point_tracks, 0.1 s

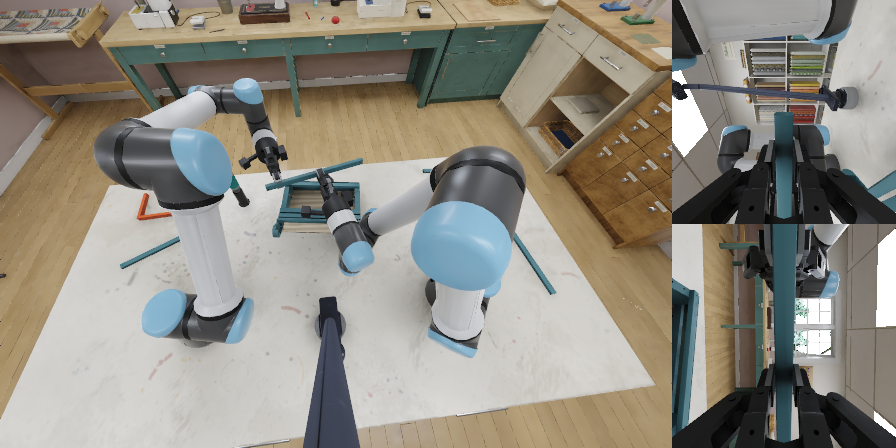R -43 -139 710, -36 -81 46, 0 -49 -87, 18. L -176 -136 708, 36 81 -46, 0 50 87, 18. Camera 847, 0 -50 -87
0: (335.1, 208.1, 0.655)
1: (321.0, 181.2, 0.727)
2: (320.3, 172.8, 0.693)
10: (267.4, 151.2, 0.763)
11: (277.9, 181.9, 0.724)
12: (275.1, 173.4, 0.691)

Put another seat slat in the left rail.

0: (335.2, 208.1, 0.655)
1: (321.1, 182.9, 0.734)
2: (320.2, 170.8, 0.686)
10: (267.3, 151.1, 0.763)
11: (277.2, 179.9, 0.717)
12: (275.7, 175.4, 0.699)
